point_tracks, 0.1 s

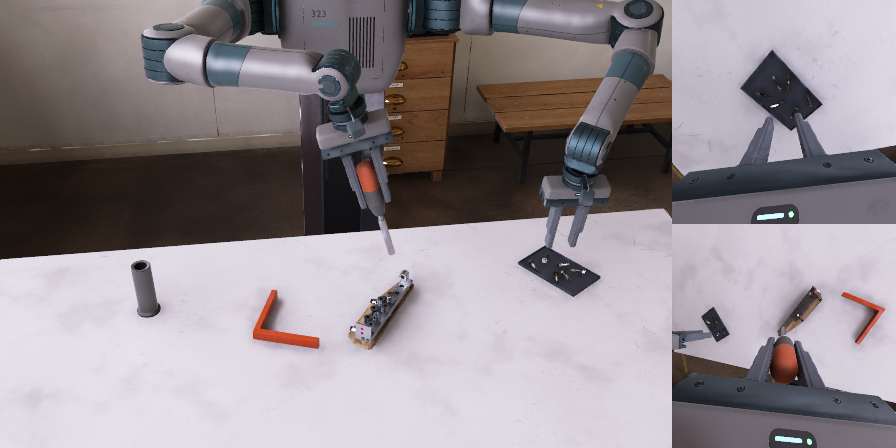R 73 -50 1423, 28 78 56, -96 25 13, 35. L 490 36 1646, -1 73 68, -100 3 -4, 40. Base. Camera 1032, -1 -82 -57
0: (357.2, 142.9, 1.356)
1: (388.0, 192.7, 1.420)
2: (359.6, 200.0, 1.427)
10: (571.9, 197.7, 1.564)
11: (546.4, 239.8, 1.645)
12: (573.4, 238.9, 1.647)
base: (0.000, 0.000, 0.000)

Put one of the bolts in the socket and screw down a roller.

0: (357.0, 142.4, 1.356)
1: (385.3, 192.9, 1.420)
2: (362.1, 198.9, 1.426)
10: (571.5, 198.0, 1.566)
11: (552.2, 239.7, 1.647)
12: (567.0, 239.5, 1.648)
